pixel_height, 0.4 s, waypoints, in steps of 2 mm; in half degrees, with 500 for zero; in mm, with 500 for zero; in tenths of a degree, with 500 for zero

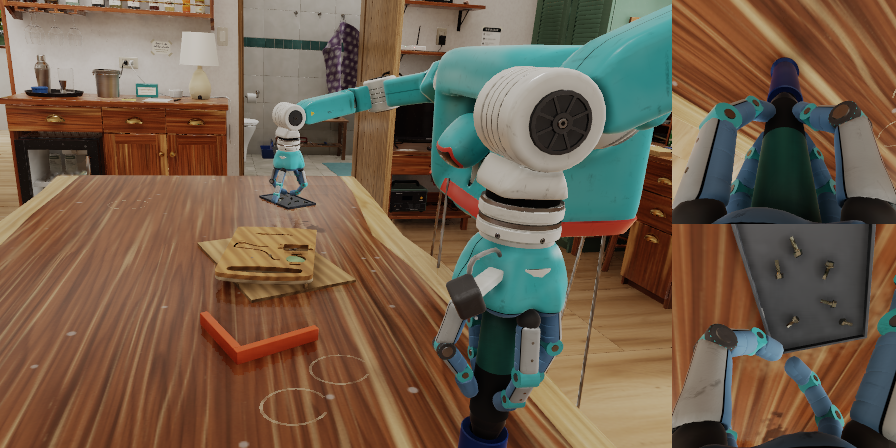R -113 370 1417, 1 100 3, 95 0 -30, 8, tips 0 -11 111, 96 0 108, 0 10 111, -93 0 111. L 140 247 375, 0 100 0, -99 0 -14, 25, tips 0 19 123, 18 0 122, 0 -19 123, -20 0 123. Base. Camera 1166, 1 30 95, 100 -5 0

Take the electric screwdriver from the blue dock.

R288194398500500500499t500500500i501500500m500500500r497500497 L505302495500500500485t500472481i464500471m500539468r540500468 B500500500
